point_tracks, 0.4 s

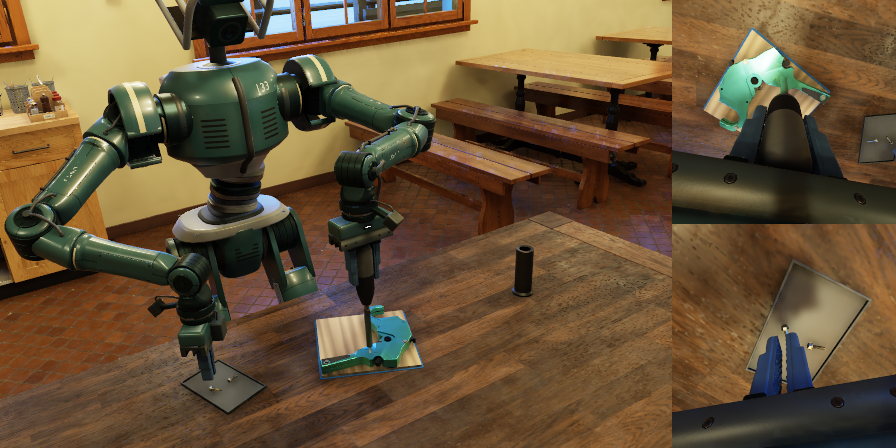R -242 280 1143, 8 92 40, 6 -40 91, 7. L 53 95 1132, 9 92 39, -87 26 -42, 36. Base. Camera 740, -7 -92 -39
0: (197.1, 316.3, 1.096)
1: (205.8, 374.6, 1.131)
2: (209.4, 365.8, 1.155)
10: (358.6, 215.0, 1.084)
11: (350.4, 278.2, 1.120)
12: (375.4, 269.3, 1.143)
base: (0.000, 0.000, 0.000)

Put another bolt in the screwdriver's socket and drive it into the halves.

0: (197.1, 316.2, 1.095)
1: (205.7, 374.8, 1.130)
2: (209.5, 365.5, 1.156)
10: (359.3, 218.0, 1.087)
11: (358.5, 278.1, 1.130)
12: (367.7, 274.9, 1.139)
